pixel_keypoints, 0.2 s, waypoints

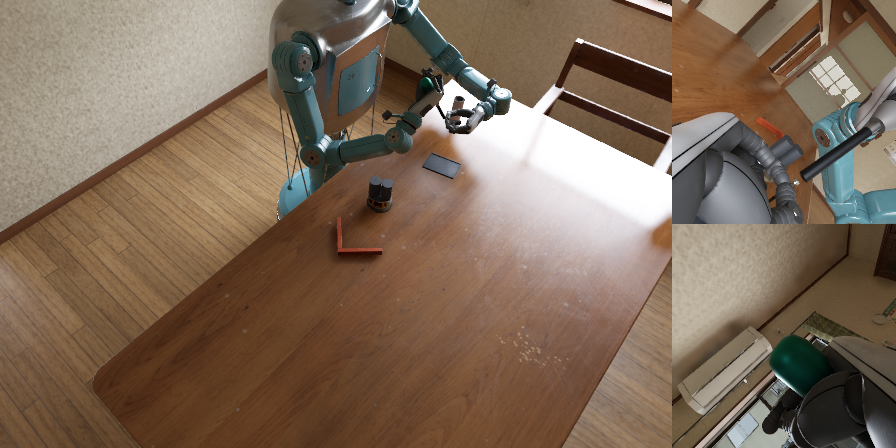R 271 -451 1499, 0 -98 18, 87 -9 -48, 0, tips 10 52 118, 20 34 117, 6 41 75. L 346 -332 1653, -100 -6 5, 7 -88 47, 0, tips 18 -41 105, 19 -53 107, 6 -44 65. Base. Camera 2031, 1 -61 -79

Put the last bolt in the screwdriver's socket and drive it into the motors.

R592326499587270500594268500t510520489i502491494m500500496 L643348499605340498605348498t500496498i501505497m500499498 B500500500
